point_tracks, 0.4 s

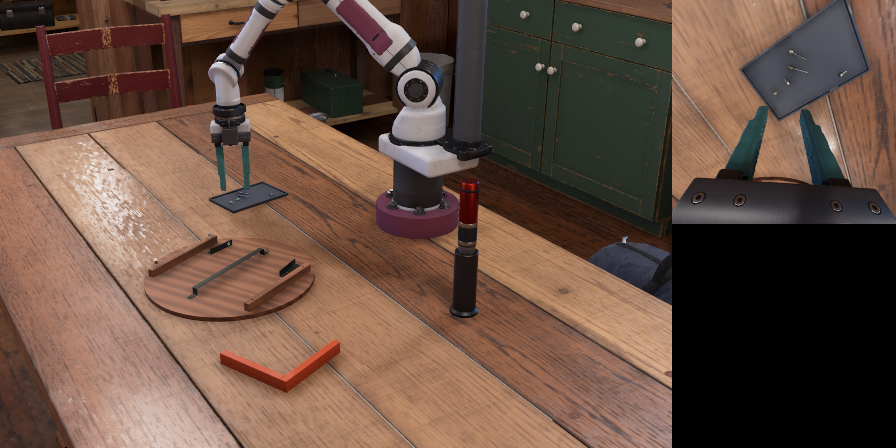R -216 -86 1872, 3 93 38, 100 -5 4, 39. Camera 1509, -2 -91 -41
0: (229.9, 128.9, 1.827)
1: (220.4, 183.6, 1.871)
2: (247.9, 182.3, 1.874)

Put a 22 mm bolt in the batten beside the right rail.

0: (239.2, 133.1, 1.876)
1: (230.0, 184.6, 1.929)
2: (256.1, 185.4, 1.921)
